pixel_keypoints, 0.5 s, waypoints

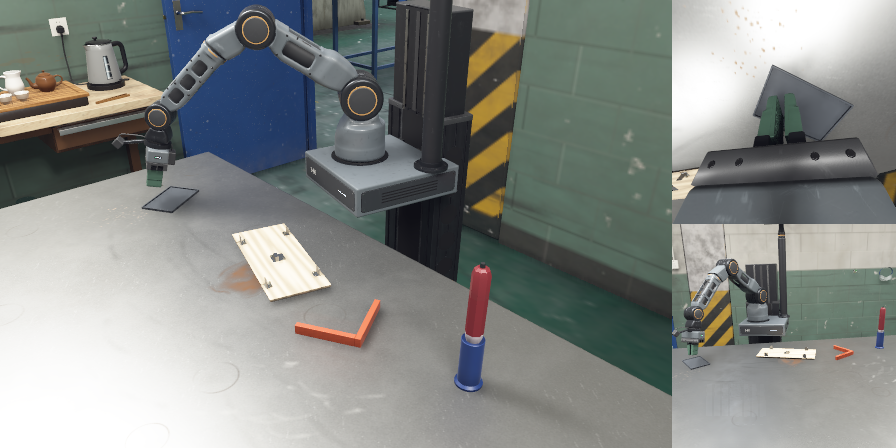R -497 -117 1618, -22 89 39, -30 -44 84, 7. Base. Camera 1477, -2 -88 -47

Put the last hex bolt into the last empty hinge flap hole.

R338368472339438465330433462 B500500500
